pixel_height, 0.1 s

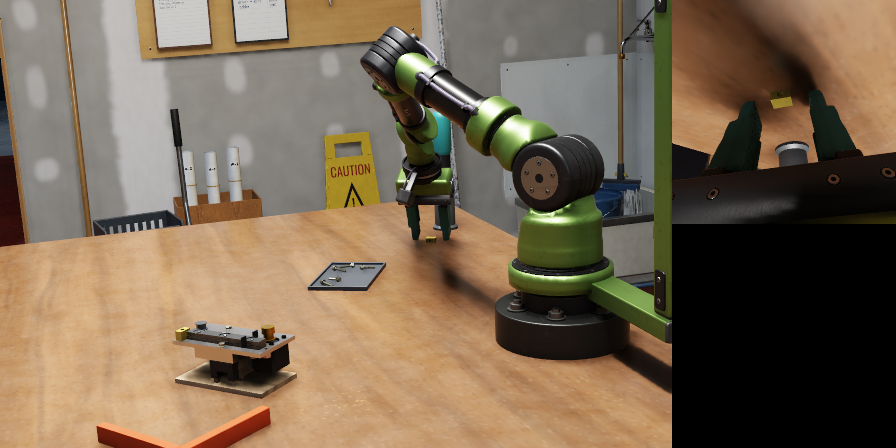R 145 434 1849, 10 92 37, -96 -1 28, 45. Camera 455, -1 22 98, 100 7 0

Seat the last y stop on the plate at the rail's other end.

R430230020500500500466
